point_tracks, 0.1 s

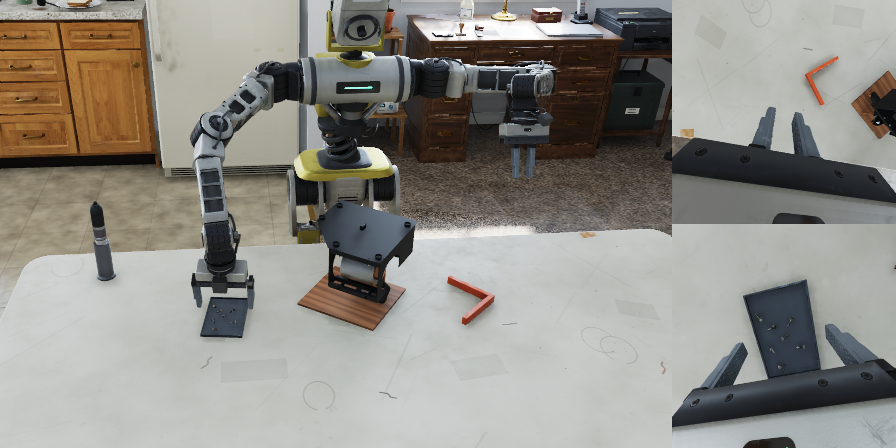R -260 183 1666, -3 75 67, 100 3 1, 110. L 461 -126 1755, 2 98 17, -99 4 -12, 24. Base. Camera 1037, 3 -87 -49
0: (220.1, 265.0, 1.586)
1: (196.5, 300.3, 1.666)
2: (251.8, 302.1, 1.667)
10: (523.1, 122.9, 1.734)
11: (513.0, 172.2, 1.752)
12: (530.3, 171.7, 1.758)
base: (0.000, 0.000, 0.000)

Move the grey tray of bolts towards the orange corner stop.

0: (221.1, 271.7, 1.594)
1: (197.4, 306.6, 1.673)
2: (252.5, 308.3, 1.674)
10: (523.2, 122.9, 1.734)
11: (513.1, 172.2, 1.753)
12: (530.3, 171.7, 1.758)
